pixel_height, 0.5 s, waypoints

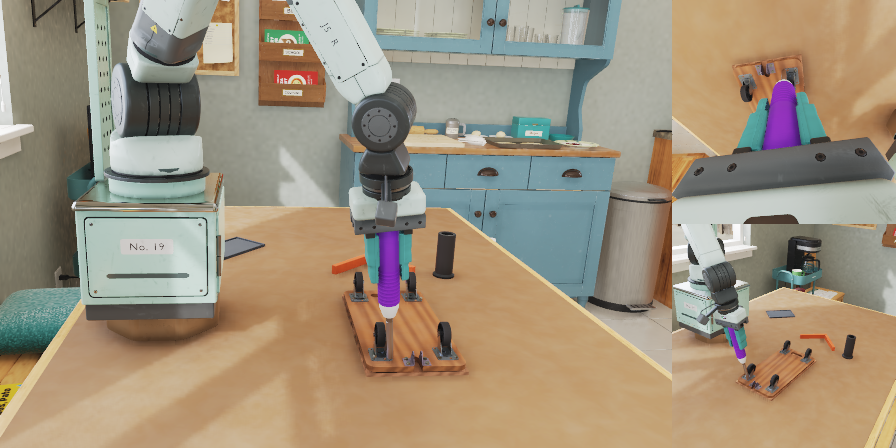R 85 281 808, 10 97 21, -99 12 -10, 32. Camera 453, 1 26 97, 100 -4 0

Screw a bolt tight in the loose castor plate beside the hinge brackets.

R386268174500500500469
